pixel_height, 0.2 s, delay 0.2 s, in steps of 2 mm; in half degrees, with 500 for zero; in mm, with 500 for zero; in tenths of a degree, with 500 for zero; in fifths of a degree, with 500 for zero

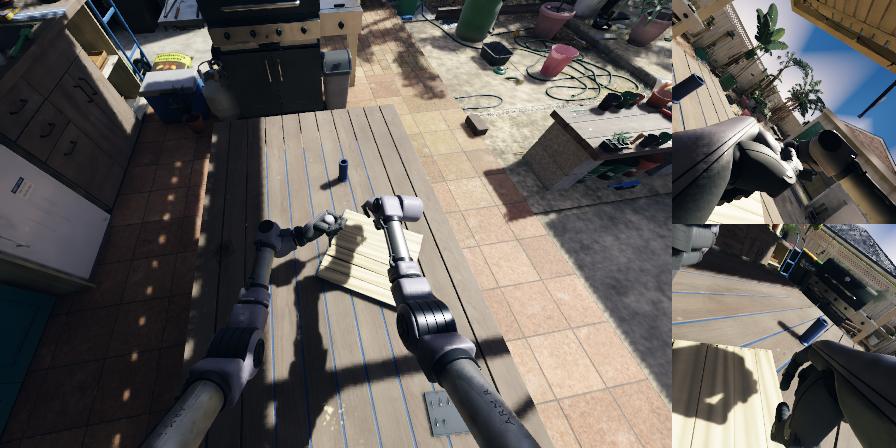R 133 760 457, -1 100 0, -49 0 87, 6, tips 15 32 108, 22 61 110, 5 44 74, -11 40 66, -27 38 59. L 37 627 346, 93 -11 -35, -34 7 -94, 0, tips 36 -60 104, 21 -35 71, 5 -34 70, -10 -31 65, -26 -32 58. Base. Head 0 60. Camera 1588, 0 87 50, 100 0 0

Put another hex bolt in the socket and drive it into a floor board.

R371218414500500500499t500500500i500500500m500500500r500500500l500500500 L347228481501500500500t499497498i501491485m501491488r499487491l499491490 B500500500
